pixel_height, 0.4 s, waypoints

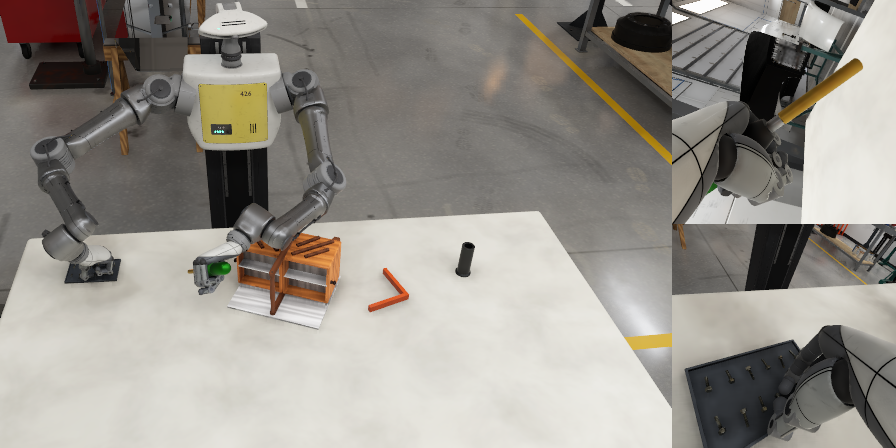R -654 1325 1457, -21 98 8, 69 8 72, 0, tips 18 40 122, 19 62 124, 7 47 80, -11 43 71. L -271 1152 1200, -4 73 -68, 86 37 34, 0, tips 22 -64 115, 21 -41 73, 6 -40 73, -11 -36 67. Base. Camera 1333, 3 60 80, 100 -5 0

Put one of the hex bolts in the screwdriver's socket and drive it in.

R094275006500500500501t500500500i500500499m500500500r500500500 L206296182500500500500t502492494i500492487m501491488r499489492 B500500500
